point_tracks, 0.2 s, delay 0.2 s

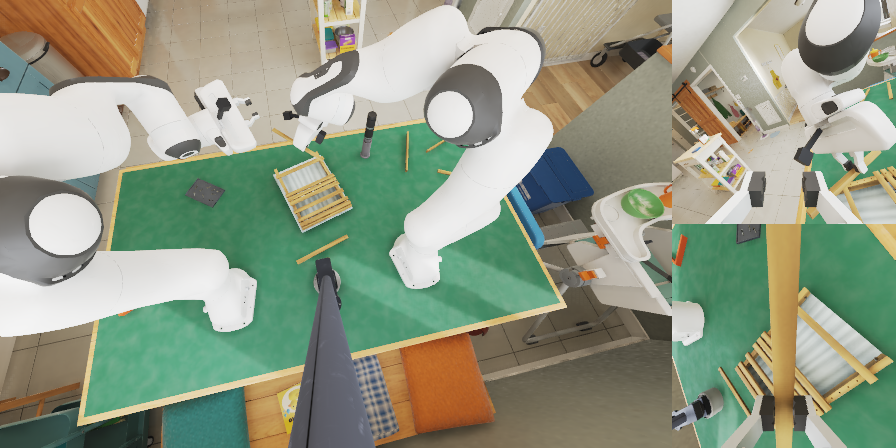R -116 -292 833, -43 58 69, 28 -64 71, 14. L -259 -348 681, 85 -49 19, 46 87 20, 30. Camera 887, 0 -36 -93
0: (315.9, 115.1, 0.750)
1: (302.0, 146.3, 0.821)
2: (305.5, 142.7, 0.845)
10: (212.2, 124.6, 0.658)
11: (254.2, 116.3, 0.686)
12: (245.4, 100.3, 0.676)

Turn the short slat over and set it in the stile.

0: (312.3, 123.8, 0.765)
1: (304.6, 153.0, 0.853)
2: (305.5, 149.7, 0.865)
10: (212.2, 124.6, 0.658)
11: (254.2, 116.3, 0.685)
12: (245.3, 100.3, 0.676)
